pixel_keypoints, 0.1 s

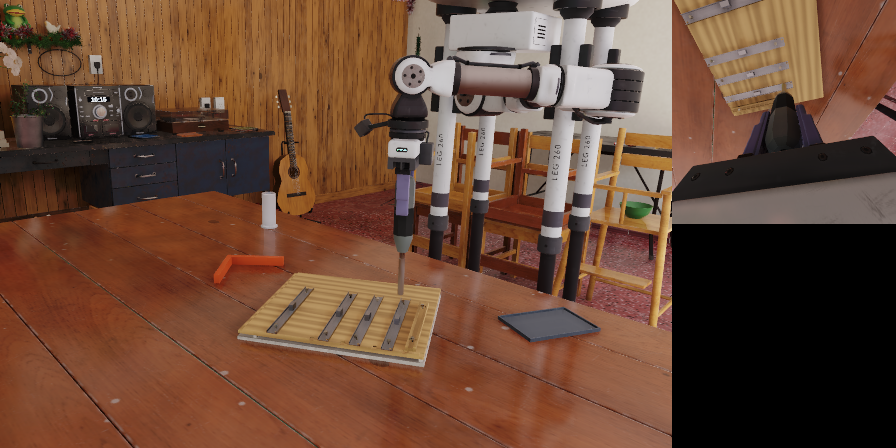R 121 -32 986, -1 96 26, 27 -25 93, 34. Base. Camera 439, 2 -96 -27

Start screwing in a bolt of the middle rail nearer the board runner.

R560369504560472519562468487 B500500500
